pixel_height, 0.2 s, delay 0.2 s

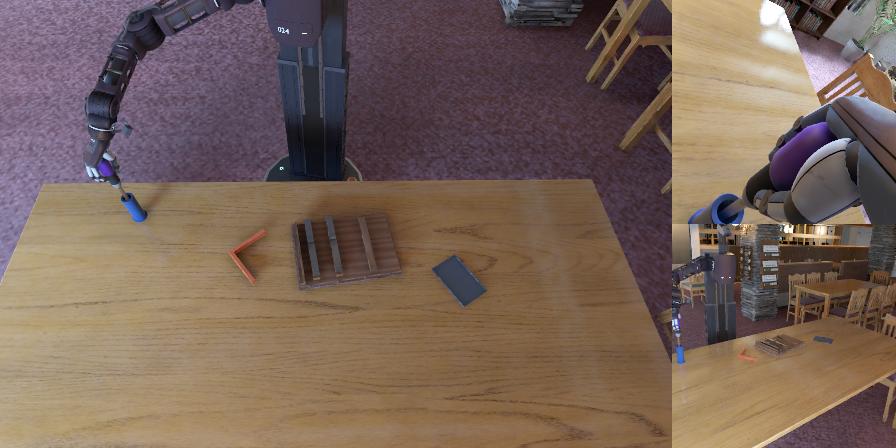R -632 956 749, 9 99 -6, -59 0 -81, 22, tips 14 21 104, 19 55 105, 5 57 104, -9 36 47, -18 35 43. Base. Camera 1180, 1 85 52, 100 -2 0

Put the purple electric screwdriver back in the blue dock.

R116182184500500500486t500516496i500496499m500491496r500500500l501499500 B500500500
